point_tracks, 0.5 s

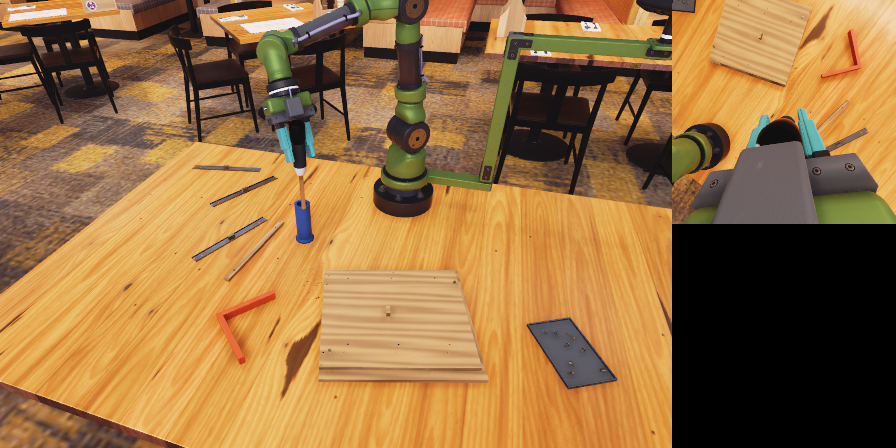R -77 -150 941, 23 95 22, -88 30 -36, 39. Camera 720, -2 -80 -60
0: (284.7, 96.8, 0.914)
1: (311.4, 149.9, 0.951)
2: (286.4, 156.5, 0.930)

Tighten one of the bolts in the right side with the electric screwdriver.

0: (290.7, 125.9, 0.826)
1: (318.2, 183.4, 0.862)
2: (296.0, 190.5, 0.843)
